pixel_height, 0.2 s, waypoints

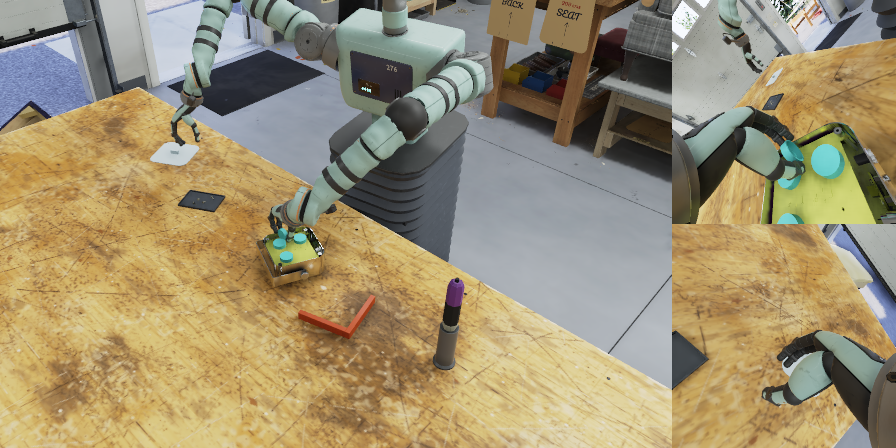R -439 913 1593, 27 94 -21, -93 31 21, 40, tips 13 13 105, 20 66 105, 5 66 105. L -137 956 1204, -10 99 14, 66 17 -73, 29, tips 13 -15 105, 20 -57 106, 6 -56 106. Base. Camera 1026, 0 61 79, 100 0 0

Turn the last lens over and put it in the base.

R188139114500500500499t500500500i500500500m500500500 L281232071500500500483t501486497i499504498m500501498 B500500500
